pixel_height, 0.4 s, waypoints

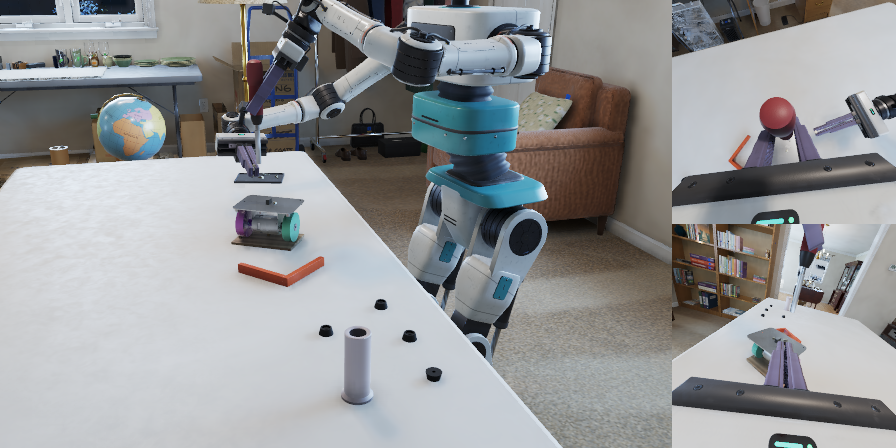R -204 425 1542, 31 24 -92, -94 -7 -34, 3. L -185 254 1448, -56 82 -8, -14 0 99, 30. Base. Camera 572, 0 34 94, 100 0 0

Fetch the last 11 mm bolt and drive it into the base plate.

R256175152490504488501 L252105320500500500490 B500500500
